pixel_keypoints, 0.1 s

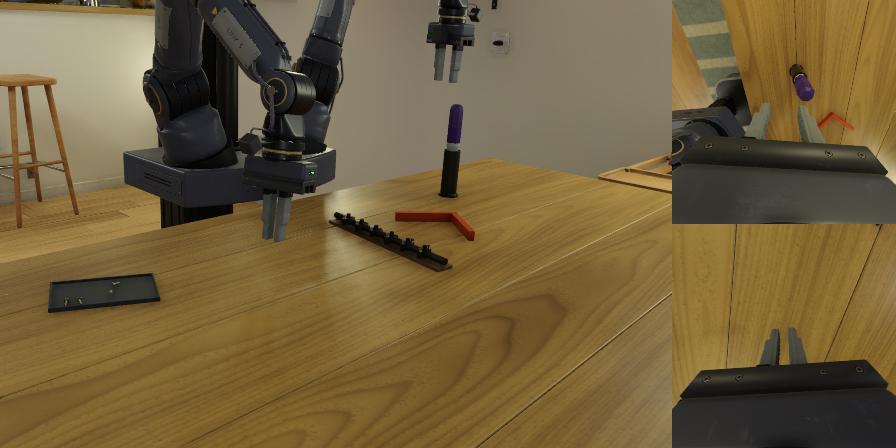R -101 14 1051, -12 98 18, -90 -18 40, 11. L 261 -350 1531, -6 95 30, 58 28 -76, 38. Base. Camera 397, 5 -95 -30

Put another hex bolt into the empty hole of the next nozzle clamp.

R410406463417518479400513479 L614200500617281500599277500 B500500500
